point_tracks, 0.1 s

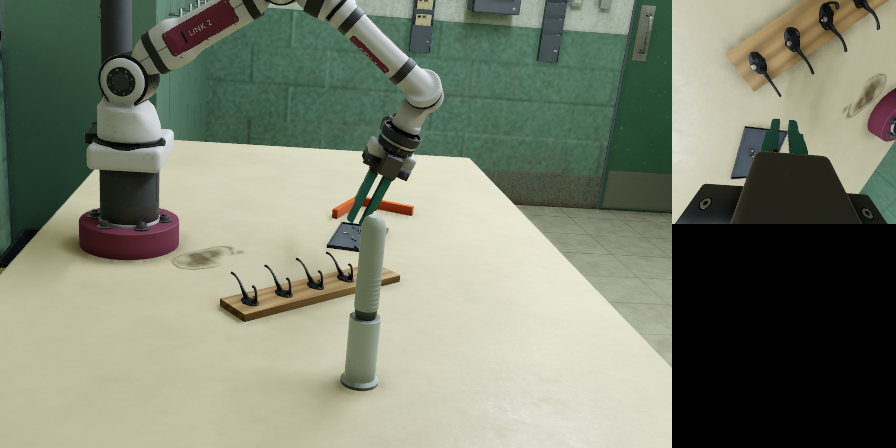R 39 -12 1379, -42 83 37, -91 -37 -21, 11. Camera 1252, 8 -95 -31
0: (388.6, 156.3, 1.334)
1: (365.9, 219.4, 1.382)
2: (349.6, 212.8, 1.375)

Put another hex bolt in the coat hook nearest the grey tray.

0: (390.9, 156.1, 1.349)
1: (366.8, 215.7, 1.405)
2: (351.1, 210.1, 1.395)
